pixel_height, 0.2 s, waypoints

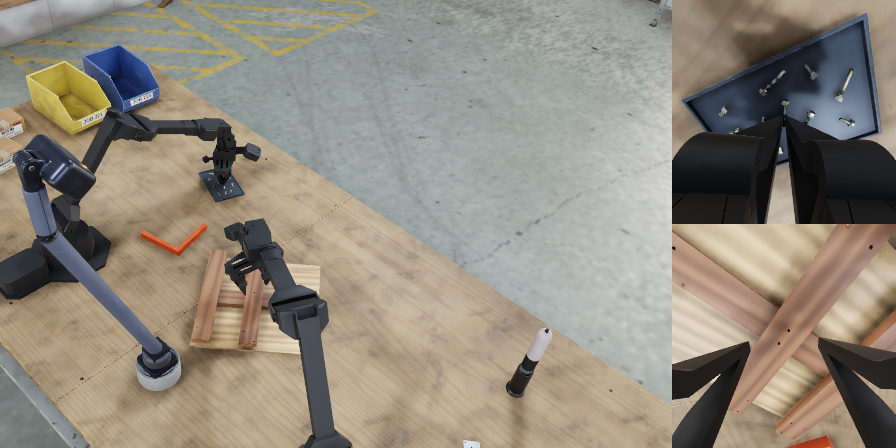R -80 1261 1078, 0 100 0, -79 0 -62, 62. L -219 1323 1550, 0 100 0, -6 0 100, 2. Camera 1339, 7 69 72, 99 -10 0

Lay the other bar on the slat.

R254285076500466500500 L222180015500500500498
